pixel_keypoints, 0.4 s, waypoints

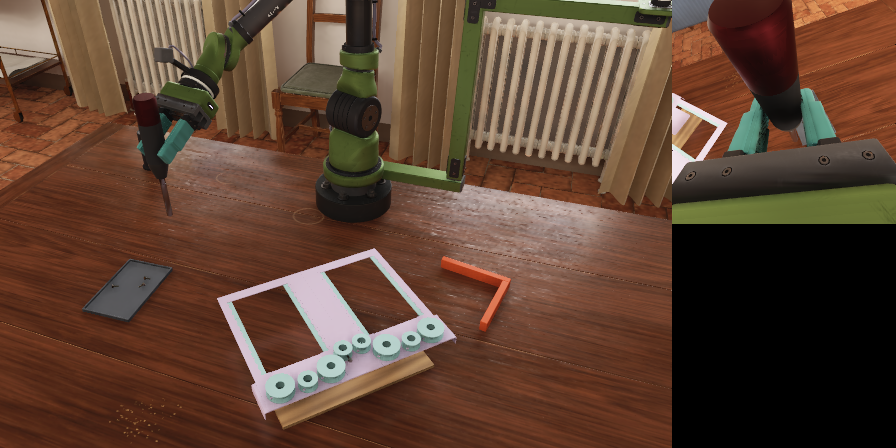R -303 -124 969, -44 85 -29, -85 -30 43, 38. Camera 1478, -1 -81 -58

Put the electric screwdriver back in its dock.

R342270581302343601293330604
